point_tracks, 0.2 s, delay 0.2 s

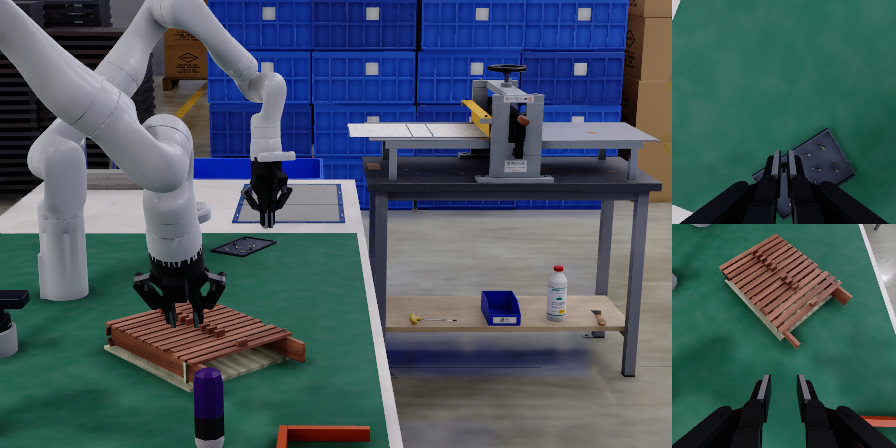R -224 131 1517, -1 72 70, 100 0 2, 28. L -164 -16 2459, 1 99 14, -88 7 -46, 6. Camera 669, 0 -97 -24
0: (175.7, 255.5, 1.433)
1: (167.0, 311.8, 1.516)
2: (199.7, 311.7, 1.517)
10: (265.4, 166.5, 2.442)
11: (261.5, 216.9, 2.452)
12: (271.5, 216.1, 2.465)

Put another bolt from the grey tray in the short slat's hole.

0: (175.5, 255.5, 1.433)
1: (167.0, 311.8, 1.516)
2: (199.6, 311.7, 1.517)
10: (281.3, 169.0, 2.372)
11: (276.1, 220.7, 2.362)
12: (286.5, 220.9, 2.371)
